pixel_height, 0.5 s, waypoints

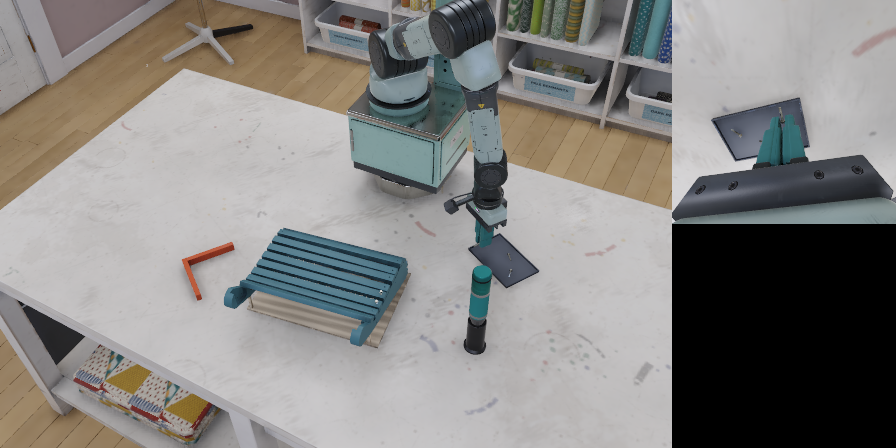R 262 1221 1189, 0 100 0, -42 0 91, 6. Camera 1272, -5 69 72, 100 7 0

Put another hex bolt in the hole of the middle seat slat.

R462236085501574500501
